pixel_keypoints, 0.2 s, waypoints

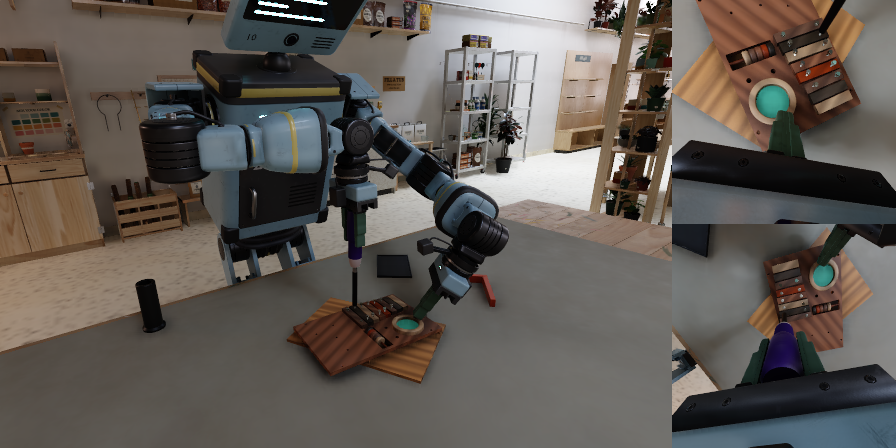R 38 29 787, 5 94 33, 48 26 -84, 34. L 176 185 791, -50 80 32, 12 -31 94, 0. Base. Camera 472, -3 -95 -31

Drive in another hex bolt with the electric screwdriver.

R515435499513514492522523507 L616570505582629510583639503 B500500500
